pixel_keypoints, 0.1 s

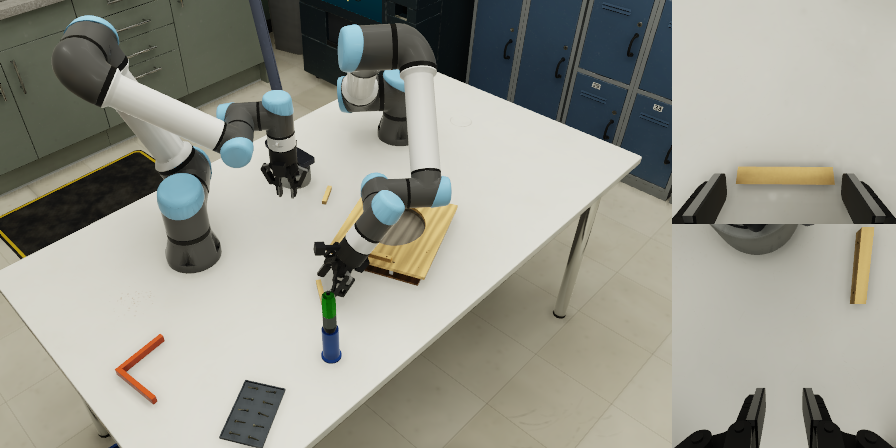R -140 -98 1812, 3 76 65, 98 12 -18, 30. L -26 154 1624, -54 71 45, -20 -63 75, 85. Camera 1202, -3 -76 -65

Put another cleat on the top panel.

R446394500 L515545504485572504493615504
